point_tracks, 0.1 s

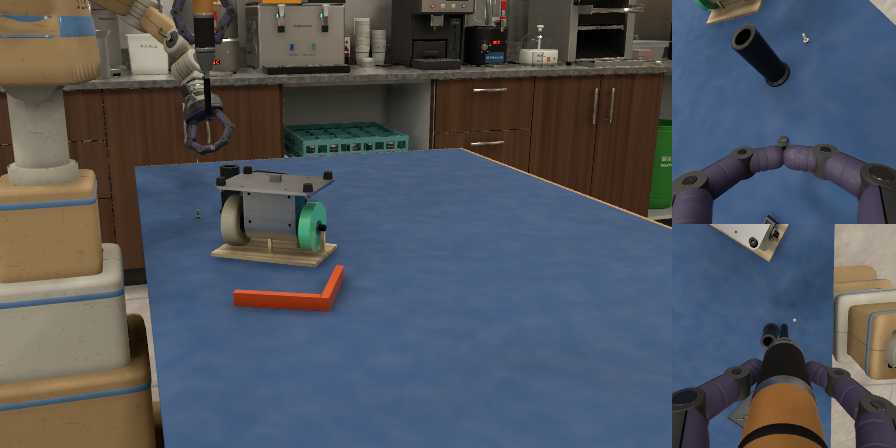R -238 -339 1313, 1 96 27, -99 5 -16, 30, tips 0 -23 146, 0 23 146. L -264 -160 1590, 31 85 -41, -91 40 13, 0, tips 0 7 130, 0 -7 131. Base. Camera 1139, 0 -96 -27
0: (199.6, -35.0, 1.280)
1: (217.4, 35.2, 1.317)
2: (189.5, 35.5, 1.309)
3: (0.000, -0.023, 0.146)
4: (0.000, 0.023, 0.146)
10: (201.0, 106.6, 1.639)
11: (210.0, 151.7, 1.591)
12: (218.1, 148.0, 1.589)
13: (0.000, 0.007, 0.130)
14: (0.000, -0.007, 0.131)
base: (0.000, 0.000, 0.000)

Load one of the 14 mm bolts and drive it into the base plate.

0: (205.0, -24.8, 1.313)
1: (218.4, 43.5, 1.349)
2: (199.2, 43.8, 1.343)
3: (0.000, 0.002, 0.135)
4: (0.000, -0.012, 0.129)
10: (201.3, 118.4, 1.629)
11: (212.2, 154.6, 1.556)
12: (220.8, 150.9, 1.558)
13: (0.000, 0.002, 0.128)
14: (0.000, 0.004, 0.123)
